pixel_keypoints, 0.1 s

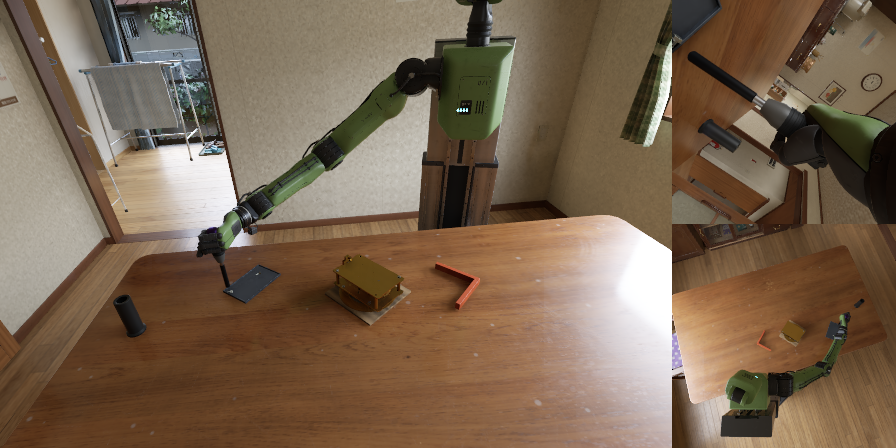R -378 59 919, -95 24 -21, 31 52 -79, 0, tips 35 63 103, 20 37 68, 6 36 68, -9 33 62. Base. Camera 1440, -6 -86 -51

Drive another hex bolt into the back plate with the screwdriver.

R406515496359527488359534489t499502499i502509488m500512492r499511491
